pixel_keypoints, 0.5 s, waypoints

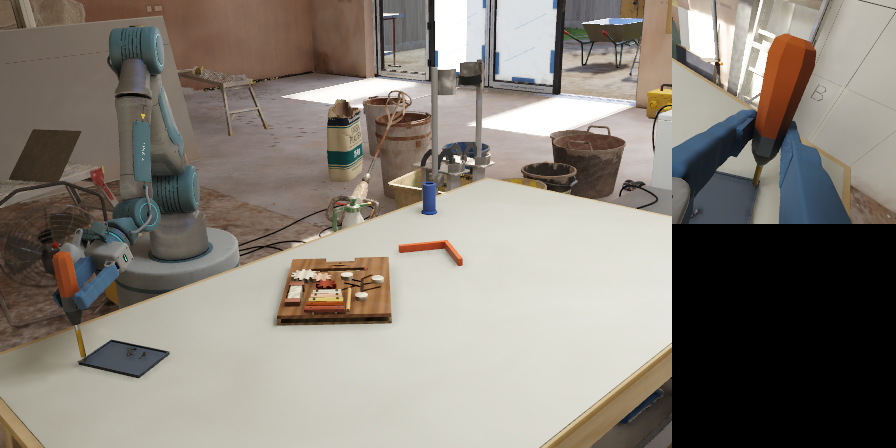R -519 141 1377, -38 63 -68, -91 -10 41, 33. Base. Camera 713, -5 -94 -34

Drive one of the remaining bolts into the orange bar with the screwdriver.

R267548503237614505222609501 B500499500
